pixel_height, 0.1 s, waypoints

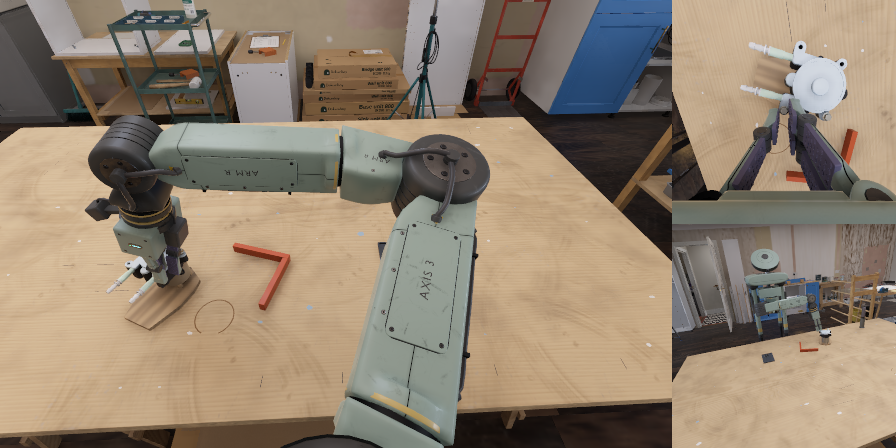R -296 444 359, -23 97 8, 13 -5 99, 11. Base. Camera 554, 0 68 73, 100 0 0

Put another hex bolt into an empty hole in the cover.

R162269110500500500489 B500500500
